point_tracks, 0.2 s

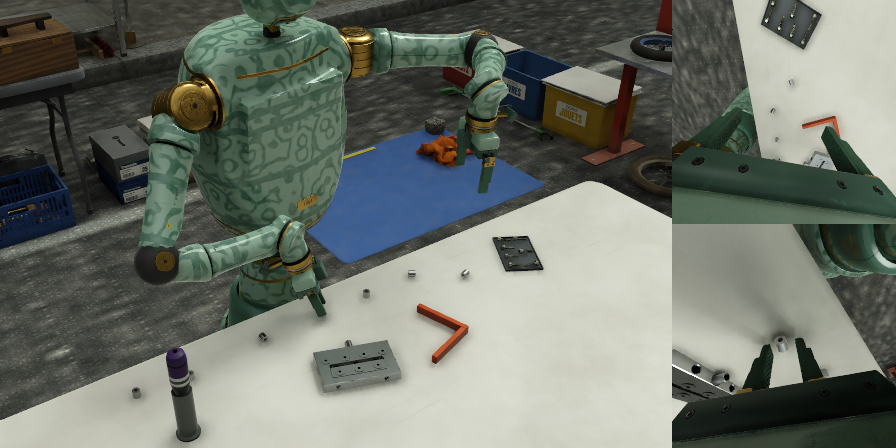R -36 188 1765, 35 78 51, -6 -53 85, 32. L 308 -114 1738, -5 81 59, 29 57 -77, 110. Base. Camera 1132, -1 -84 -54
0: (300.0, 265.3, 1.703)
1: (319.8, 311.6, 1.743)
2: (318.9, 297.6, 1.787)
10: (478.7, 126.2, 1.668)
11: (483.1, 188.1, 1.688)
12: (458.5, 158.3, 1.788)
base: (0.000, 0.000, 0.000)

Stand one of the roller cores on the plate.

0: (287.3, 272.0, 1.710)
1: (318.5, 312.8, 1.745)
2: (317.6, 298.7, 1.789)
10: (478.6, 126.2, 1.667)
11: (483.1, 188.1, 1.688)
12: (458.5, 158.3, 1.788)
